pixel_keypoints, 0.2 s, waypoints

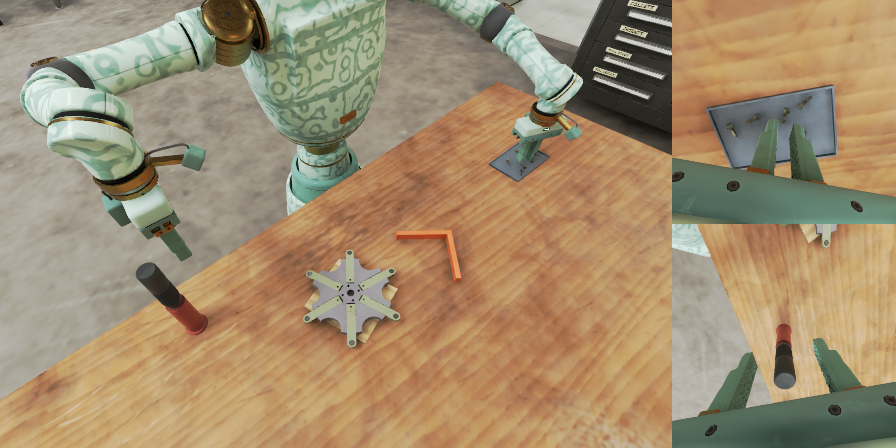R -256 21 551, 7 61 79, 59 61 -53, 63. L 521 -187 956, 7 61 79, -97 23 -9, 15. Base. Camera 712, -7 -61 -79

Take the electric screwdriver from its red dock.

R275446484319496492320557481 L704342500
